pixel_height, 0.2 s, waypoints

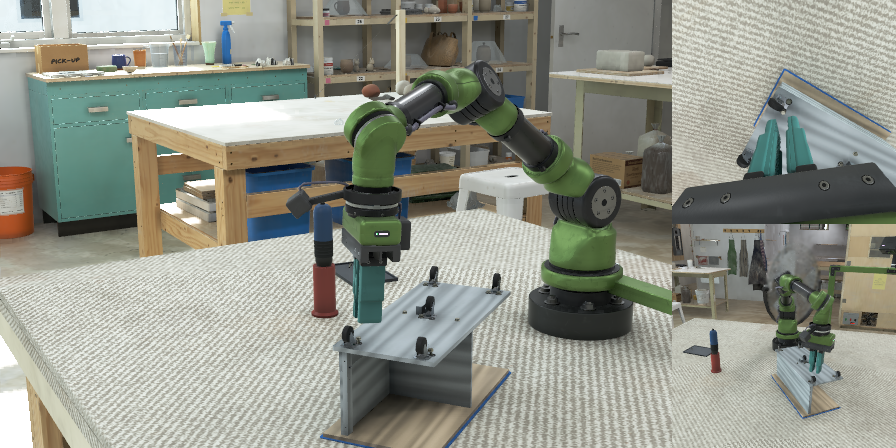R 32 373 1117, -5 100 -1, -23 -1 97, 12. Camera 540, 0 23 97, 100 2 0

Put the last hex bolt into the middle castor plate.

R367301175500501501500
